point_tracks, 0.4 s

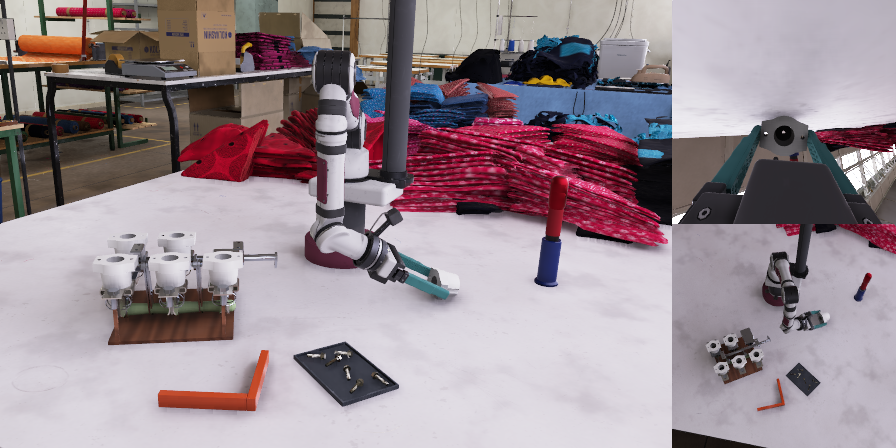R 193 114 1204, 84 40 37, -18 -44 88, 64. Camera 495, 3 -95 -30
0: (384.5, 258.5, 1.160)
1: (441.7, 293.4, 1.167)
2: (428.1, 270.7, 1.241)

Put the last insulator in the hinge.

0: (384.6, 249.7, 1.153)
1: (440.8, 283.4, 1.166)
2: (429.3, 264.8, 1.228)
